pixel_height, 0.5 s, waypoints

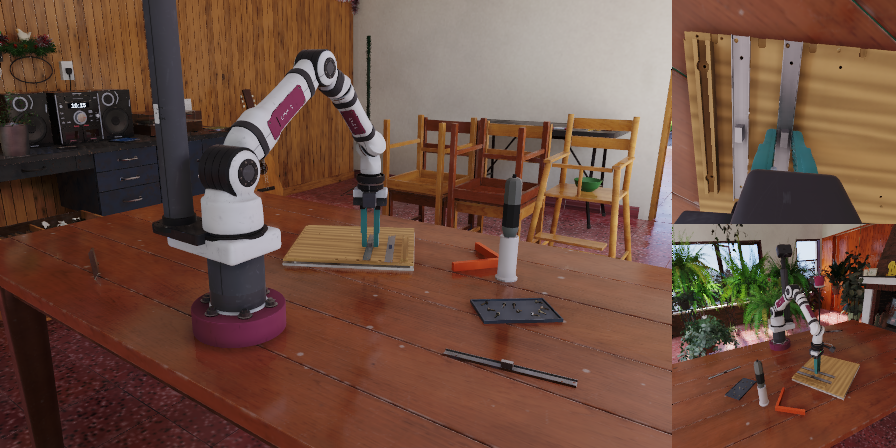R 82 424 1298, 0 100 0, -99 0 15, 17. Camera 457, 0 28 96, 100 1 0

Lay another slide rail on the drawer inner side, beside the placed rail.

R369242031500500500512
